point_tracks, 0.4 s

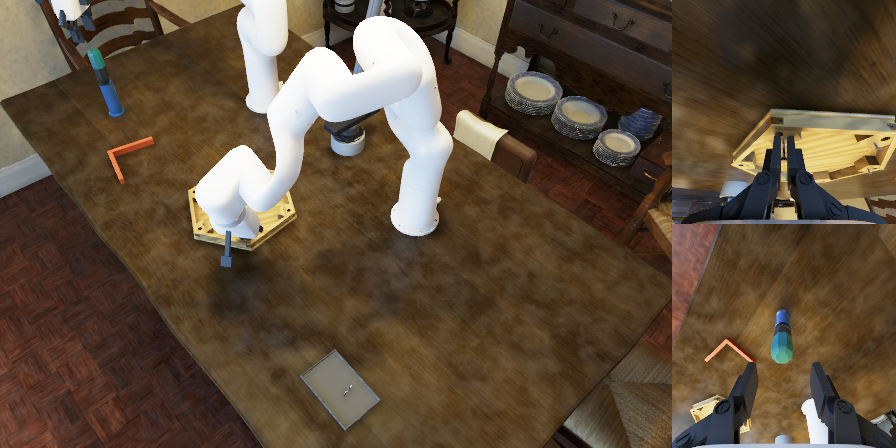R -701 -540 1489, -1 64 77, 20 -75 63, 56. L -224 19 1312, 6 30 95, -99 -13 11, 6. Camera 1084, 0 -64 -77
0: (65.3, -14.6, 1.397)
1: (74.7, 35.2, 1.465)
2: (88.4, 20.9, 1.513)
10: (231.2, 215.2, 1.198)
11: (238.1, 230.1, 1.313)
12: (248.4, 231.5, 1.311)

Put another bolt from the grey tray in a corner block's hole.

0: (65.4, -14.6, 1.397)
1: (74.7, 35.2, 1.465)
2: (88.5, 20.8, 1.513)
10: (231.4, 216.1, 1.200)
11: (239.5, 231.0, 1.316)
12: (247.5, 232.1, 1.313)
